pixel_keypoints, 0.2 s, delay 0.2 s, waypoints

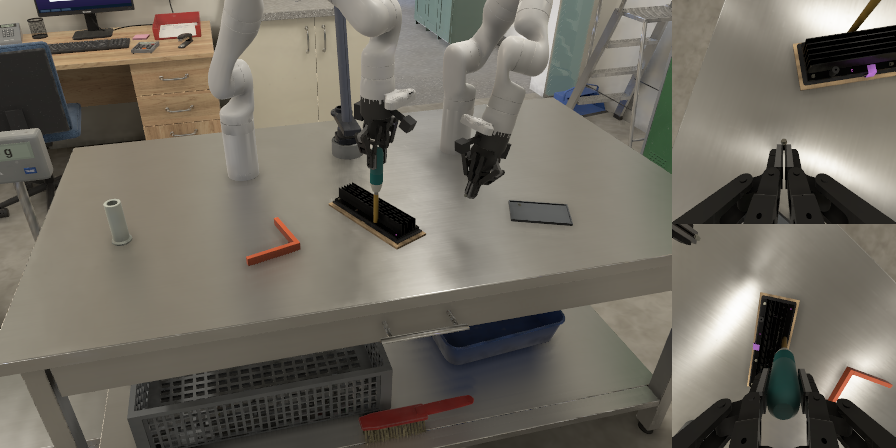R 94 -156 1302, 3 84 54, -65 43 -63, 31. L 322 -85 1338, -25 89 39, -48 -46 74, 2. Camera 778, -2 -84 -54

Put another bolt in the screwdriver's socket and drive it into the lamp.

R540327503542398495537403510 L647382483617443489618447492
